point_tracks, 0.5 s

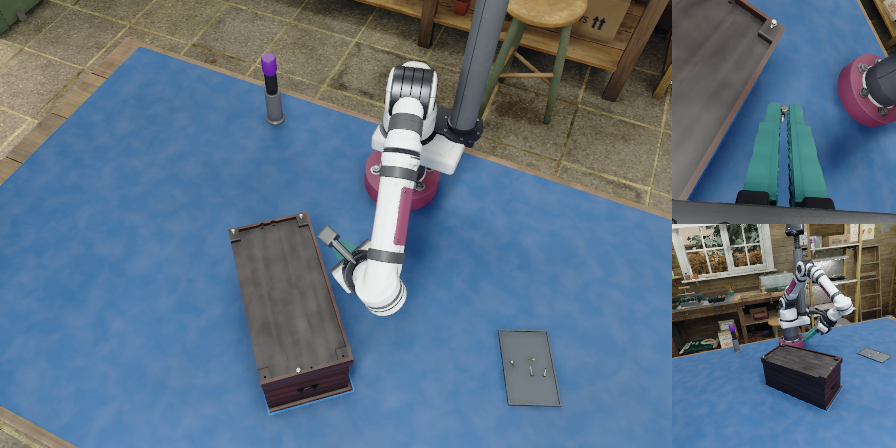R 11 44 1042, -21 -19 96, 77 -64 4, 6. Camera 1068, 0 -57 -82
0: (357.9, 265.2, 0.927)
1: (335.5, 252.3, 1.041)
2: (346.8, 242.9, 1.042)

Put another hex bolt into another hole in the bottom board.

0: (298.8, 250.2, 0.956)
1: (281.6, 221.7, 1.061)
2: (292.3, 218.4, 1.063)
